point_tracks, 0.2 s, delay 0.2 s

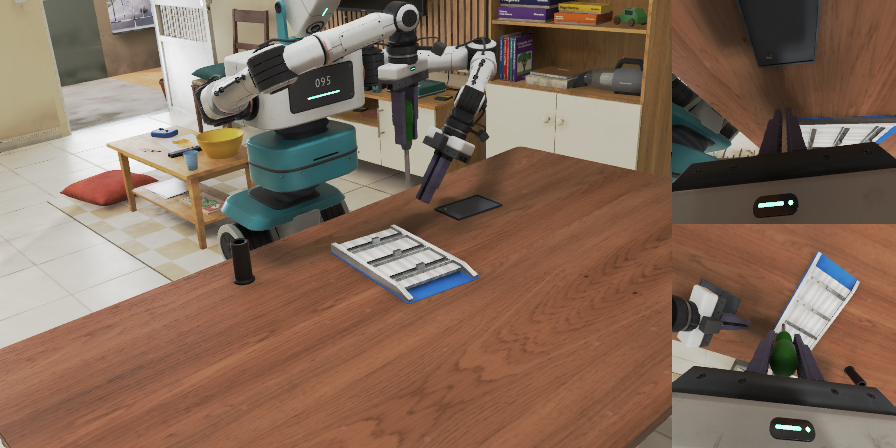R 157 -195 1630, 8 92 38, -61 35 -71, 35. L 219 -68 1819, -40 90 18, 53 39 -75, 8. Base. Camera 722, -7 -92 -39
0: (403.0, 81.7, 1.584)
1: (412.0, 132.1, 1.649)
2: (398.6, 138.5, 1.610)
10: (444.0, 151.6, 1.797)
11: (426.7, 197.8, 1.808)
12: (419.7, 193.7, 1.829)
base: (0.000, 0.000, 0.000)

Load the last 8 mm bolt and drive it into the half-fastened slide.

0: (402.9, 81.7, 1.584)
1: (407.7, 134.1, 1.637)
2: (402.8, 136.4, 1.623)
10: (449.1, 149.1, 1.806)
11: (430.6, 194.4, 1.826)
12: (428.4, 191.1, 1.854)
